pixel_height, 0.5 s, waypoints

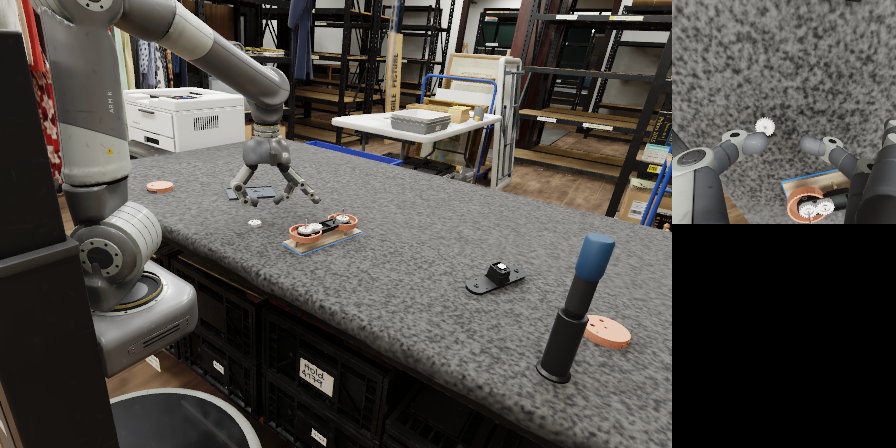R -154 374 970, -2 100 4, 91 0 42, 38, tips 0 -32 158, 30 125 157, 0 30 160, -30 125 157. Base. Camera 427, 3 40 92, 100 -7 0

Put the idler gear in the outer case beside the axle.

R253212034495492499499t500500500i500499500m500500500r500499500
